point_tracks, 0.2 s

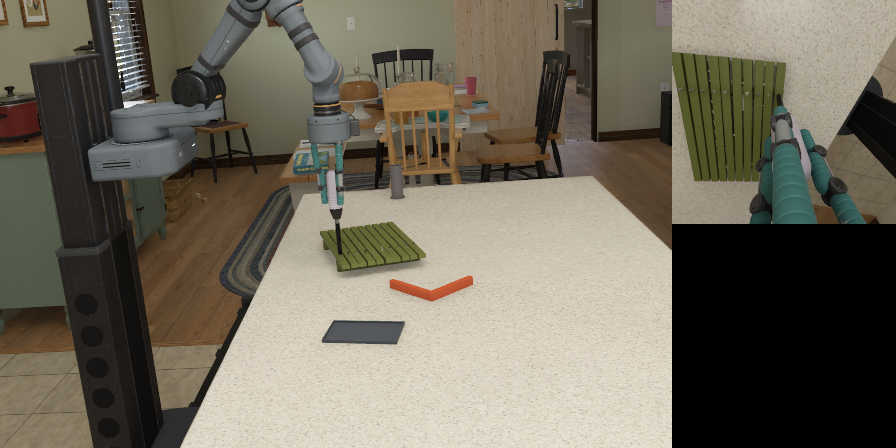R -2 -64 1883, 8 96 27, -51 27 -81, 33. Base. Camera 631, -8 -96 -27
0: (329.6, 146.5, 1.851)
1: (339.7, 193.4, 1.905)
2: (328.2, 198.9, 1.862)
base: (0.000, 0.000, 0.000)

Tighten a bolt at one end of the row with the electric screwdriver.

0: (329.9, 148.1, 1.852)
1: (336.3, 196.7, 1.893)
2: (332.0, 198.8, 1.876)
